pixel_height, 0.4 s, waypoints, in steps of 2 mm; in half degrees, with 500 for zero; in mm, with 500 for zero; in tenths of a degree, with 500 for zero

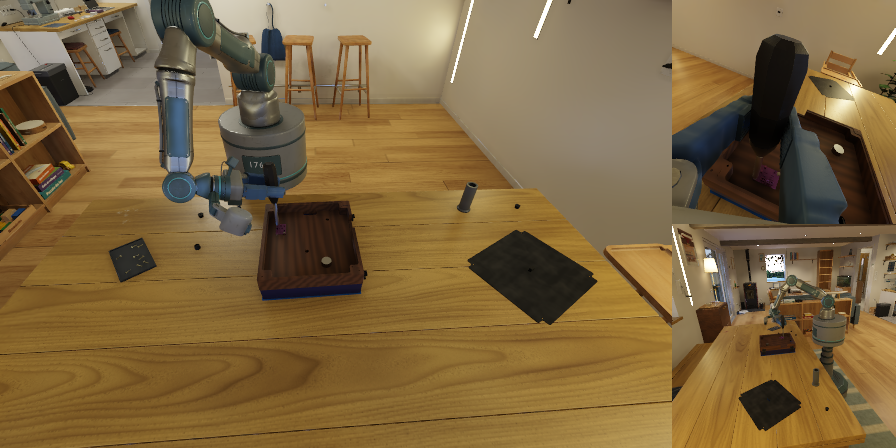R -147 507 702, 91 27 32, 32 3 -95, 31. Base. Camera 1467, 1 67 75, 100 -2 0

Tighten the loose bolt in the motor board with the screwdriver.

R278191478499500501469 B500500500
